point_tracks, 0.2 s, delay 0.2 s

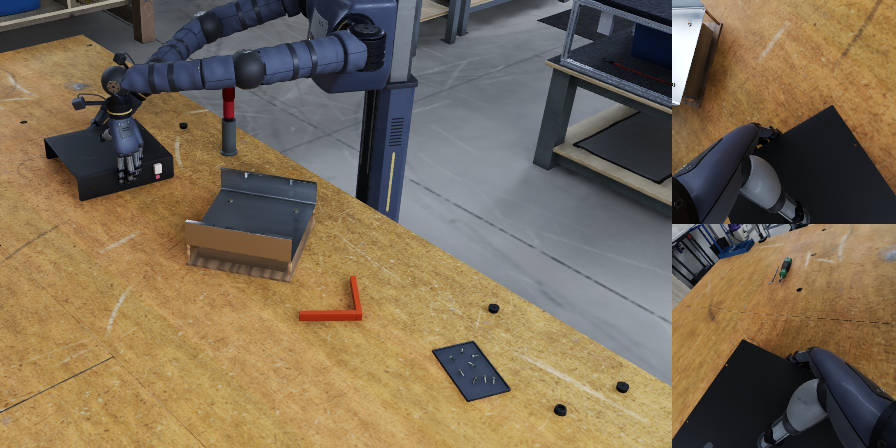R -623 -241 2272, -27 90 -33, -76 1 65, 96, tips 15 -13 123, 21 110 123, 4 112 124, -12 111 120, -28 105 102. L -565 -165 2154, -43 41 80, -48 -86 18, 96, tips 15 12 123, 21 -112 121, 4 -115 123, -12 -114 119, -28 -105 102. Base. Camera 1152, 6 -83 -55
0: (117.5, 94.4, 2.312)
1: (114.5, 131.1, 2.235)
2: (89.1, 134.5, 2.310)
3: (0.015, -0.013, 0.123)
4: (0.021, 0.110, 0.123)
5: (0.004, 0.112, 0.124)
6: (-0.012, 0.111, 0.120)
7: (-0.028, 0.105, 0.102)
10: (122.3, 134.2, 2.058)
11: (101.5, 138.4, 2.165)
12: (121.5, 177.0, 2.144)
13: (0.015, 0.012, 0.123)
14: (0.021, -0.112, 0.121)
15: (0.004, -0.115, 0.123)
16: (-0.012, -0.114, 0.119)
17: (-0.028, -0.105, 0.102)
base: (0.000, 0.000, 0.000)

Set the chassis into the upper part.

0: (119.1, 90.5, 2.291)
1: (116.4, 126.5, 2.212)
2: (91.1, 131.3, 2.285)
4: (0.020, 0.102, 0.126)
5: (0.004, 0.099, 0.127)
6: (-0.013, 0.101, 0.123)
10: (120.5, 126.7, 2.056)
11: (99.7, 129.5, 2.162)
12: (119.0, 168.3, 2.145)
13: (0.015, 0.011, 0.124)
14: (0.021, -0.097, 0.127)
15: (0.004, -0.095, 0.127)
16: (-0.013, -0.097, 0.124)
17: (-0.028, -0.104, 0.103)
